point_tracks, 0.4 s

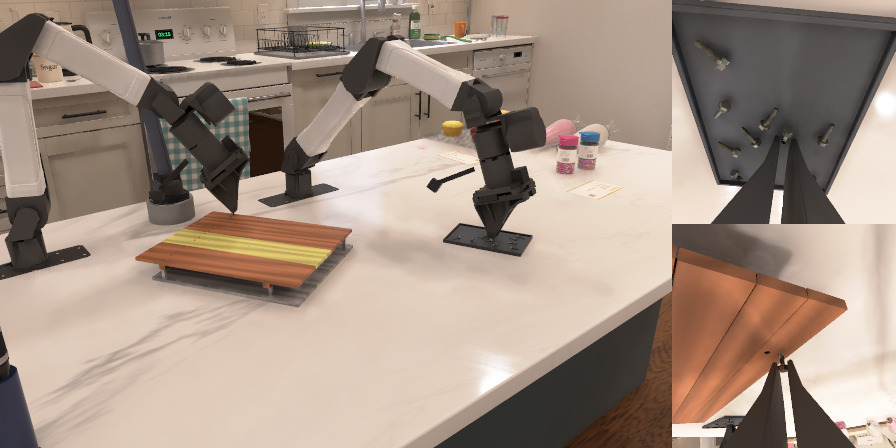R -212 -35 1161, 58 67 45, -30 -34 89, 7. L 302 15 1107, 29 94 16, 61 -31 73, 8. Camera 1209, -3 -93 -37
0: (189.0, 163.3, 1.106)
1: (231.2, 208.0, 1.149)
2: (229.4, 203.8, 1.173)
10: (475.1, 171.4, 1.088)
11: (493.8, 228.5, 1.117)
12: (487.9, 233.1, 1.097)

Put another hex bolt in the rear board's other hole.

0: (189.1, 163.1, 1.106)
1: (231.8, 209.0, 1.143)
2: (229.1, 202.6, 1.179)
10: (475.1, 171.4, 1.088)
11: (493.0, 229.2, 1.114)
12: (488.6, 232.5, 1.099)
